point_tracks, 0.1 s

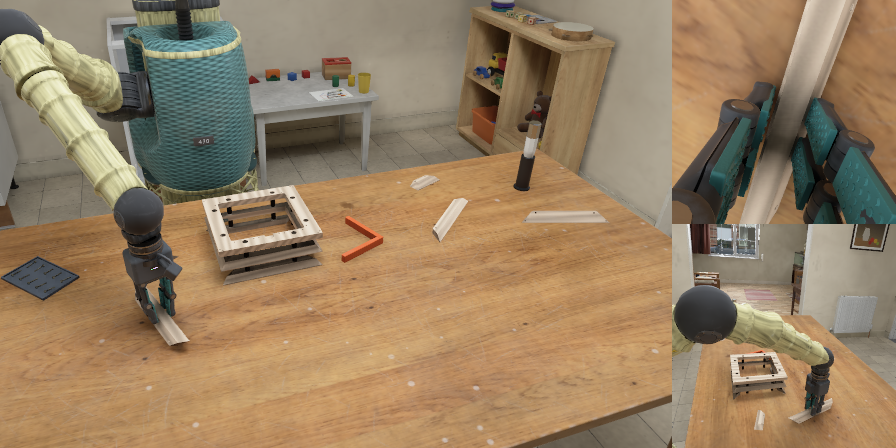R -367 171 1167, -2 84 54, -78 33 -53, 25. Base. Camera 816, 1 -84 -54
0: (147.8, 259.0, 1.102)
1: (167.5, 301.5, 1.179)
2: (146.8, 310.3, 1.155)
base: (0.000, 0.000, 0.000)

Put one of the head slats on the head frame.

0: (148.2, 259.6, 1.103)
1: (168.5, 301.8, 1.181)
2: (146.6, 311.2, 1.156)
